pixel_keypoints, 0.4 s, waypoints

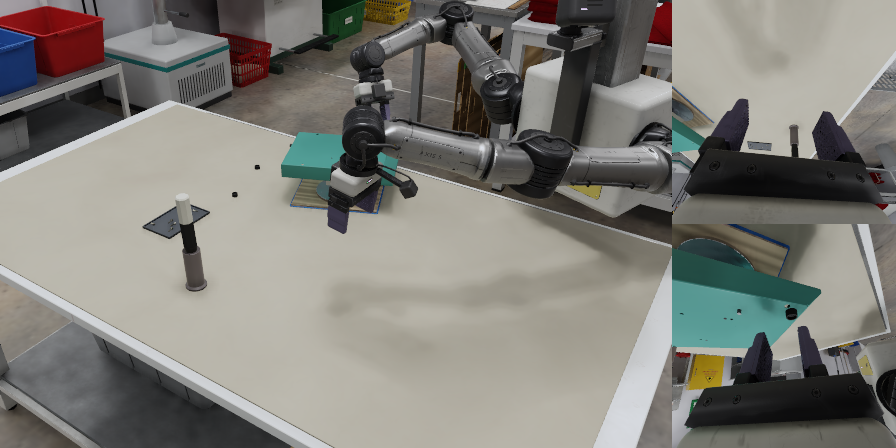R 115 -281 1780, 17 98 7, 93 -19 30, 34. L 29 -20 1229, -10 79 60, -59 44 -68, 80. Base. Camera 899, -1 -85 -53

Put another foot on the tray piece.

R514285527504349540523349530 L522402500
